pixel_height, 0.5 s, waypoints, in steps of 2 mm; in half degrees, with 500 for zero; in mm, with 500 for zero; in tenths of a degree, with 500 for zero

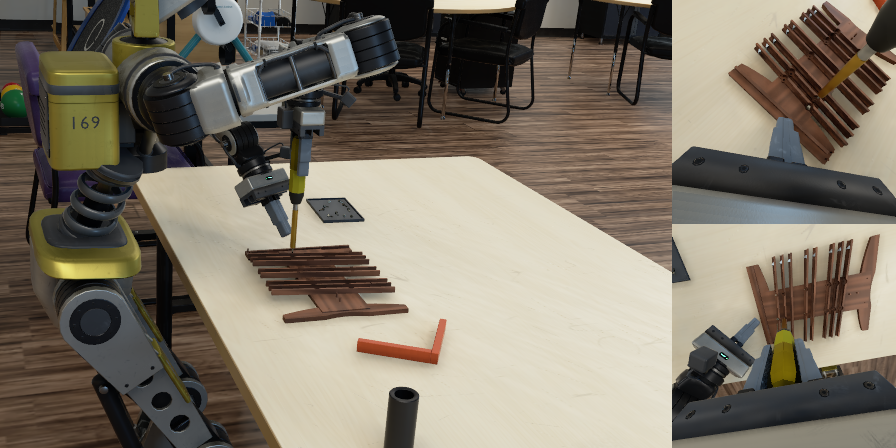R -33 519 1715, -1 100 0, 37 0 -93, 31. L -55 677 1790, 50 77 -40, -62 0 -78, 0. Base. Camera 1481, 2 34 94, 100 -7 0

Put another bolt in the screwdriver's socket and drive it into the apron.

R299168479500500500490 L289235398 B499500500
